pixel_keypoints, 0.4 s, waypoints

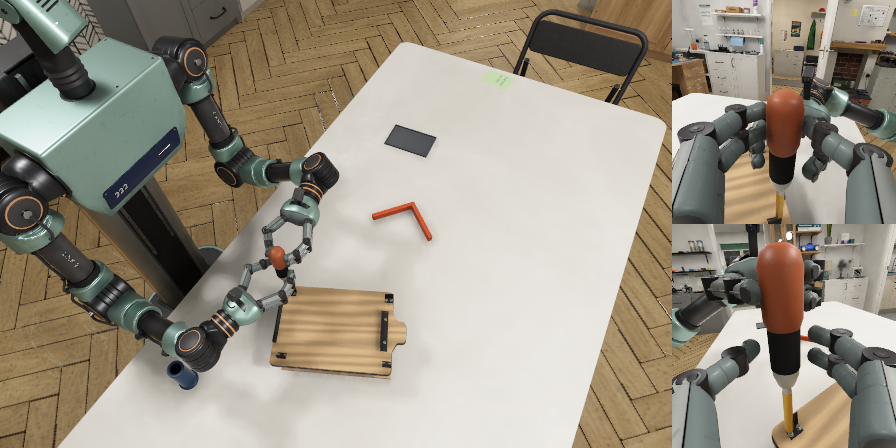R -126 102 989, 65 -65 39, 76 53 -39, 43, tips 0 -31 145, 12 30 146, -12 30 146. L -121 66 952, -36 81 -46, -93 -28 24, 27, tips 0 23 145, 12 -22 146, -12 -21 146. Base. Camera 1088, -5 -56 -83

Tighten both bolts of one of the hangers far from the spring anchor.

R404625500432554502454580498t500501500i500501500m500501500 L465478500436540498450547501t500468484i500526489m500528487 B500500500
